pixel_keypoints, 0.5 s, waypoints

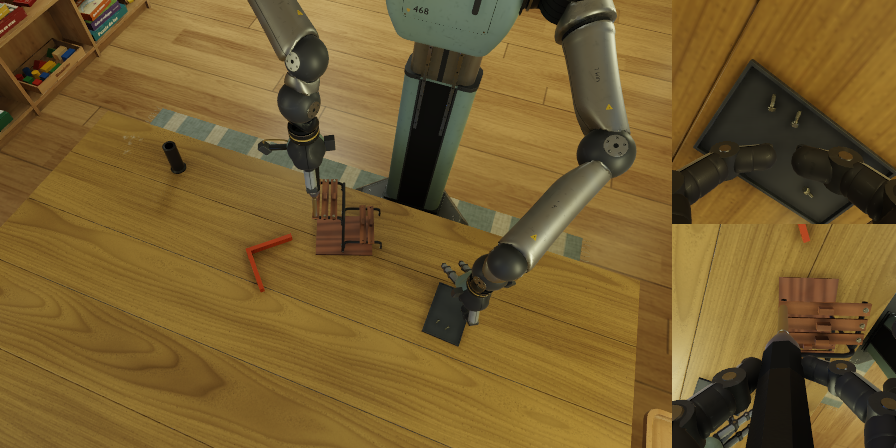R -53 -95 1028, 6 53 85, -9 -84 53, 21, tips 0 -22 144, 23 77 145, 0 17 145, -23 78 145. L 319 203 1179, -1 44 90, 14 89 -43, 9, tips 0 14 129, 23 -103 129, 0 -12 131, -23 -103 129. Base. Camera 1143, 0 -53 -85

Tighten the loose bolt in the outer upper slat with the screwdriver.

R469380501476442505475428497t500520492m500470484r500501500 L638596500626628499623608501t500500500i500500500m500500500r500500500 B500500500
